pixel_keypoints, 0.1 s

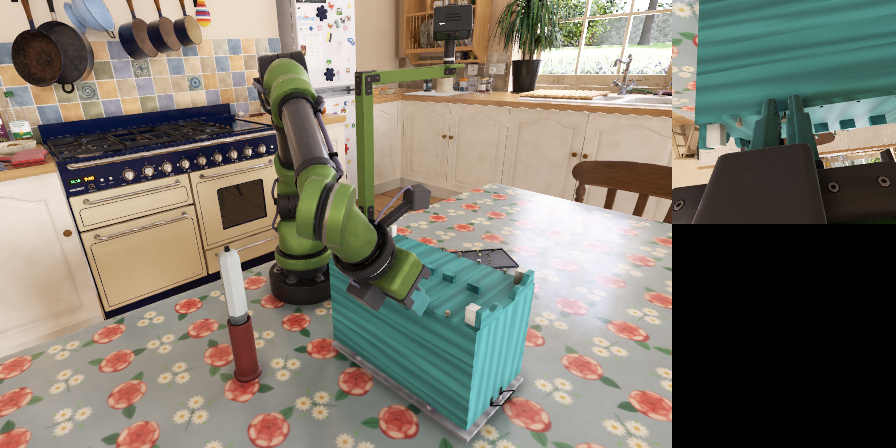R 104 103 539, 52 53 67, -66 -25 71, 10. Camera 500, -5 -92 -39

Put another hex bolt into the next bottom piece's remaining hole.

R533542486
